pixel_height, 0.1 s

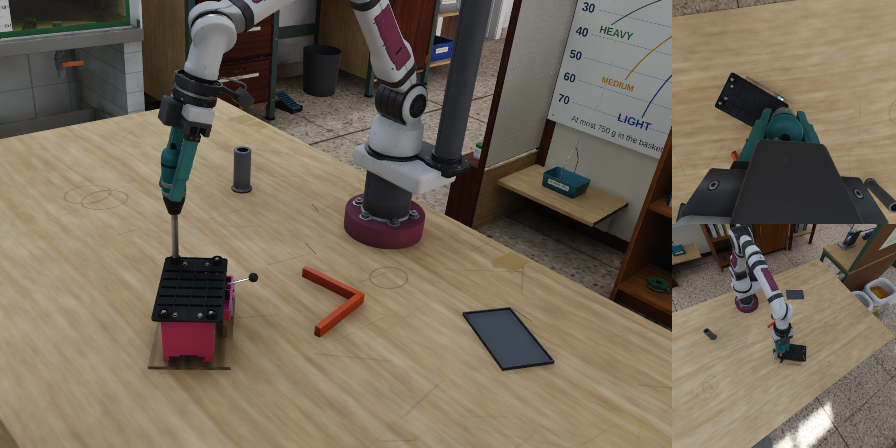R -207 467 905, -23 96 -13, -51 0 86, 36. Camera 699, 5 49 87, 100 -9 0

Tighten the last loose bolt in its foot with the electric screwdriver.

R170188229500500500464
